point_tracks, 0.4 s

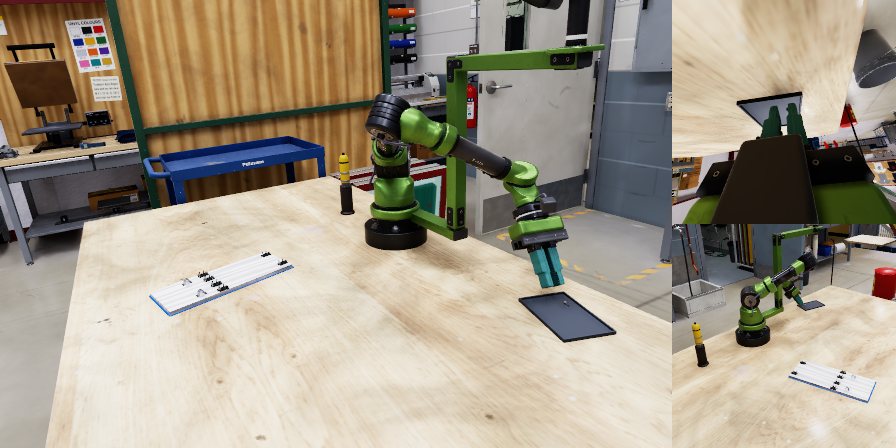R 422 111 900, 18 95 -26, 98 -14 16, 13. Camera 473, -8 -94 -33
0: (532.9, 221.5, 0.932)
1: (542.9, 281.0, 0.898)
2: (558.2, 278.3, 0.903)

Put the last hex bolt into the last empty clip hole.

0: (531.4, 222.5, 0.927)
1: (544.5, 282.1, 0.893)
2: (558.8, 278.8, 0.901)
